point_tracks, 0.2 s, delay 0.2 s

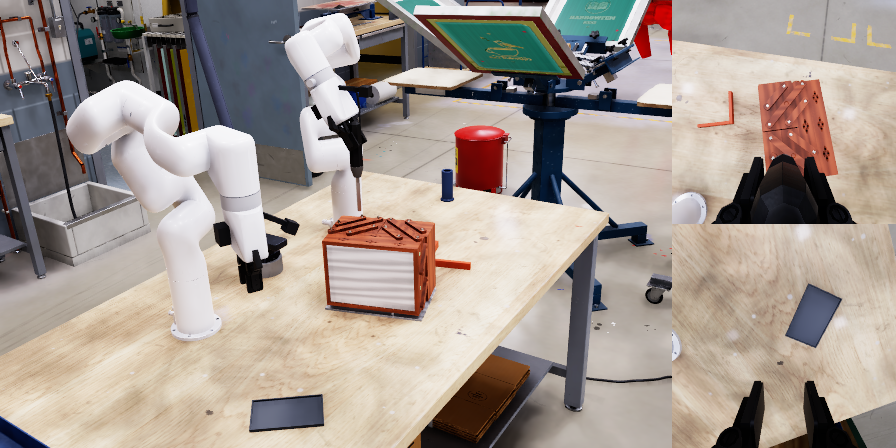R -167 101 1378, 6 92 39, 43 33 -84, 34. L 43 -211 1733, 50 86 11, -46 37 -81, 34. Camera 907, -7 -92 -39
0: (242.4, 218.0, 1.332)
1: (244.9, 269.3, 1.401)
2: (254.1, 280.1, 1.356)
10: (328.2, 94.0, 1.720)
11: (347.7, 140.0, 1.711)
12: (357.5, 134.0, 1.755)

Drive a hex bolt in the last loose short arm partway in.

0: (242.5, 217.9, 1.332)
1: (245.0, 269.2, 1.401)
2: (254.2, 280.0, 1.356)
10: (331.6, 91.2, 1.739)
11: (354.1, 134.8, 1.744)
12: (357.6, 132.6, 1.761)
